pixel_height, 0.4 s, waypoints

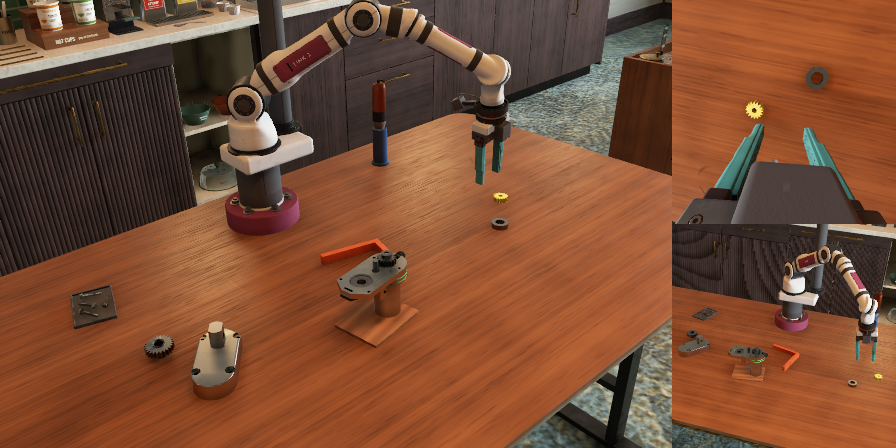R 305 638 1347, 4 99 14, -72 12 -68, 50. Camera 737, -3 49 87, 100 5 0

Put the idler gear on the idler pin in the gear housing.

R499175064486469503500
